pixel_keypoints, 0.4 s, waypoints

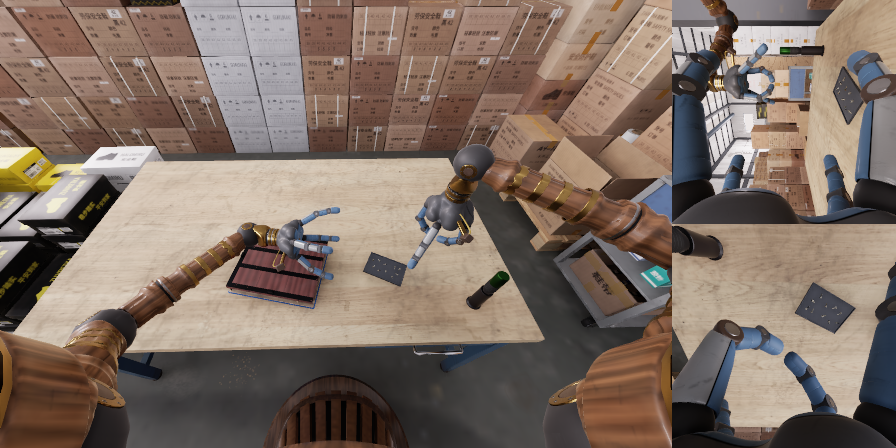R 310 43 765, 0 64 77, -74 -52 43, 9, tips 0 -15 163, 146 0 158, 0 14 163, -146 0 158. L -13 65 797, 99 10 -9, -10 99 9, 195, tips 0 110 179, 111 0 178, 0 -109 179, -110 0 179. Base. Head 0 50. Camera 835, 0 -64 -77

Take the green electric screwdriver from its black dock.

R612481501604525498593514503t500500500i500500500m500500500r500500500 L461522499493575499500479499t500500500i500500500m500500500r500500500 B502452411 E499501
